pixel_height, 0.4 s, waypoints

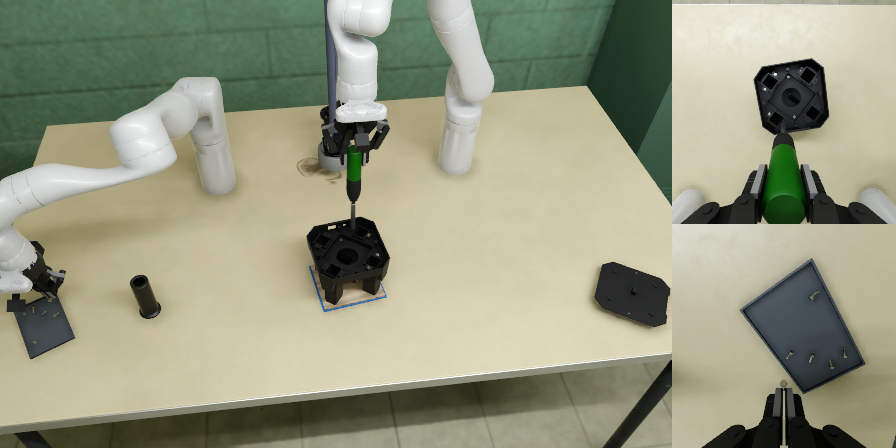R -630 1036 778, 1 98 20, -100 1 0, 2. L 33 788 928, -1 100 0, -99 -1 -12, 31. Camera 1121, 0 73 68, 100 1 0

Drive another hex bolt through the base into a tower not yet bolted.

R080276099480466498499 L352155333500500500490
